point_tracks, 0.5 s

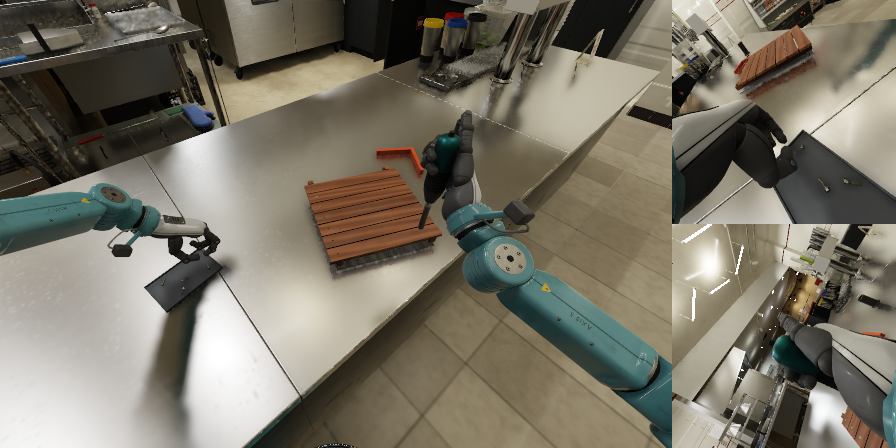R 124 -134 447, -79 -61 1, 50 -63 60, 0, tips 66 97 78, 20 29 82, 5 25 66. L -319 81 684, 10 77 63, -82 42 -39, 1, tips 17 -35 106, 18 -58 108, 6 -44 75. Base. Head 0 48. Camera 591, 0 -67 -74
0: (474.8, 184.5, 0.445)
1: (412.0, 140.7, 0.441)
2: (416.2, 135.0, 0.453)
3: (0.066, 0.097, 0.078)
4: (0.020, 0.029, 0.082)
5: (0.005, 0.025, 0.066)
10: (180.1, 217.8, 0.608)
11: (197.9, 258.8, 0.680)
12: (206.5, 254.8, 0.688)
13: (0.017, -0.035, 0.106)
14: (0.018, -0.058, 0.108)
15: (0.006, -0.044, 0.075)
base: (0.000, 0.000, 0.000)
head: (-0.001, 0.839)

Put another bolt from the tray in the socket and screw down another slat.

0: (475.2, 184.1, 0.445)
1: (411.9, 140.5, 0.440)
2: (416.1, 134.8, 0.453)
3: (0.065, 0.096, 0.080)
4: (0.021, 0.030, 0.070)
5: (0.005, 0.029, 0.060)
10: (184.8, 228.0, 0.620)
11: (202.7, 266.8, 0.693)
12: (210.6, 262.4, 0.701)
13: (0.017, -0.036, 0.106)
